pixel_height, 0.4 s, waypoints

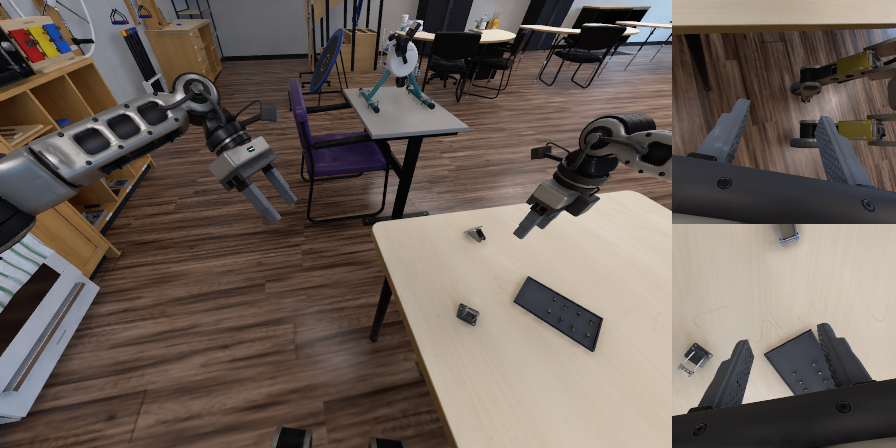R 425 373 363, -2 100 3, 90 0 43, 60. L -100 288 335, 56 77 -32, -25 -21 -95, 61. Base. Head 5 45. Camera 518, 0 71 71, 100 0 0

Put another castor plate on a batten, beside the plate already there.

R495221087549495525500 L281205230 B500500500
